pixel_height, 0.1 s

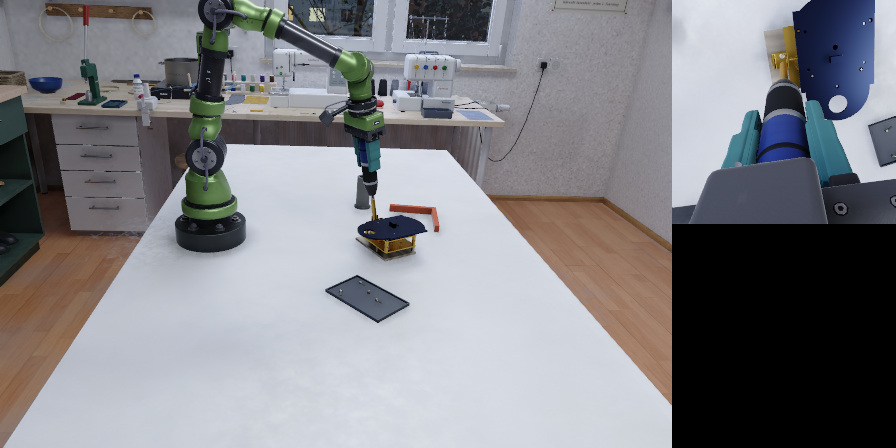R 92 363 1179, 18 98 9, 53 -2 -85, 35. Camera 571, 2 41 91, 100 -4 0

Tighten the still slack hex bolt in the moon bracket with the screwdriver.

R369160212499500503465
